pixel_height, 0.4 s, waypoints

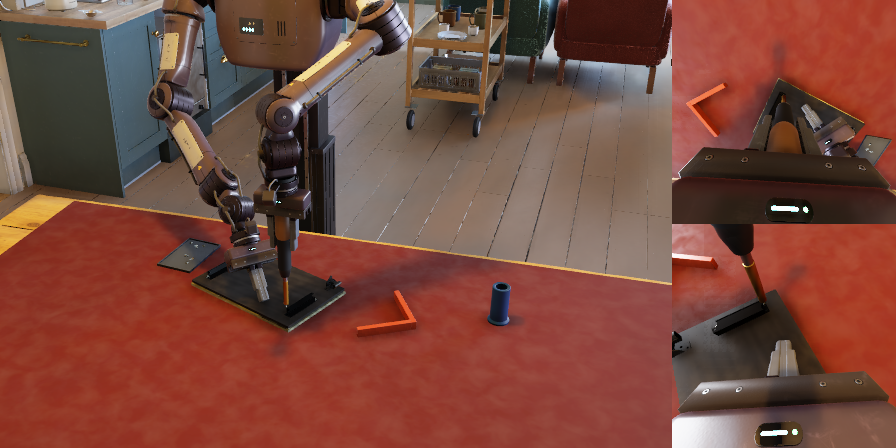R -171 976 1528, 30 76 -58, -89 0 -46, 0. L -115 809 1474, 0 100 0, -95 0 30, 34. Base. Camera 1007, 0 46 89, 100 1 0

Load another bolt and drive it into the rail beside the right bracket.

R262297026501500500500 L283249181499500500466 B500500500
